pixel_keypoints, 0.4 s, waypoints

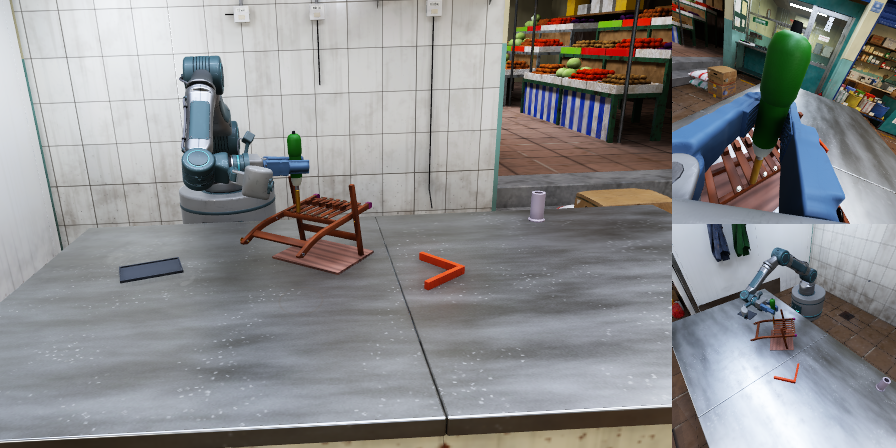R -78 -140 1311, 96 -6 26, 27 30 -92, 25. Base. Camera 534, -3 -95 -32

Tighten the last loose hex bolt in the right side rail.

R418417501466413492468415510
